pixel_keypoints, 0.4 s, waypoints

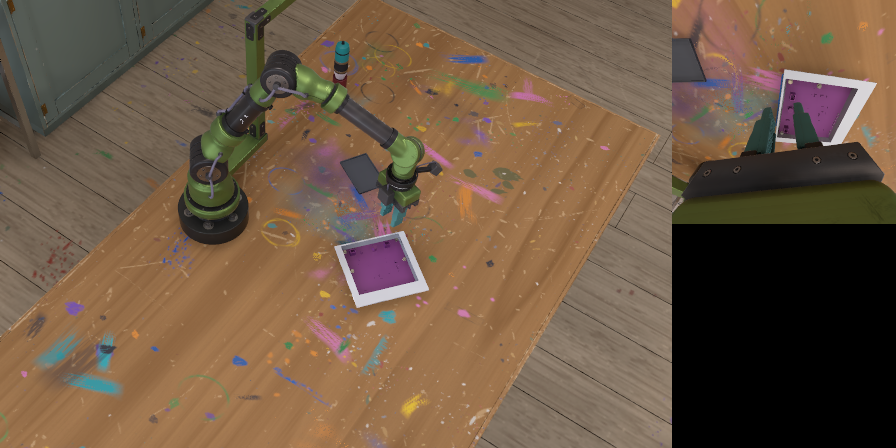R 129 -20 1916, -10 60 79, 59 68 -44, 28. Camera 1657, 6 -58 -81

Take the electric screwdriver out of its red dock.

R565402500539448495572468498
